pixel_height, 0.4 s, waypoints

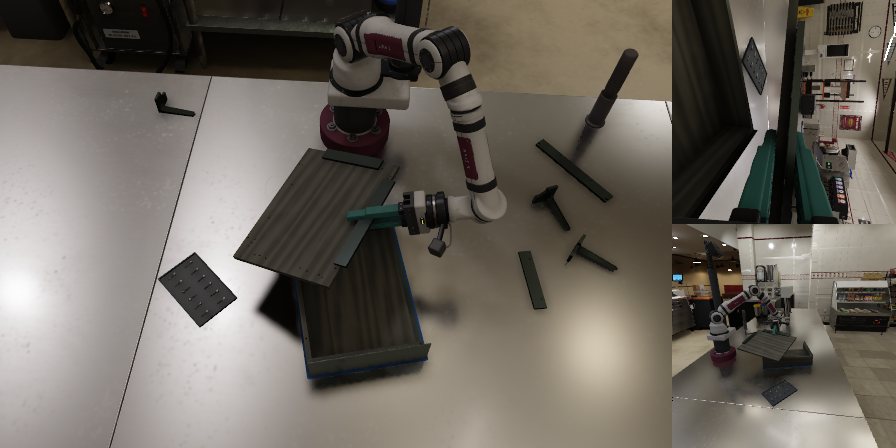R 33 938 611, -97 24 3, -24 -96 13, 15. Camera 1108, 0 84 54, 100 0 0

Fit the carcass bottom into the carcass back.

R379248130506452522485
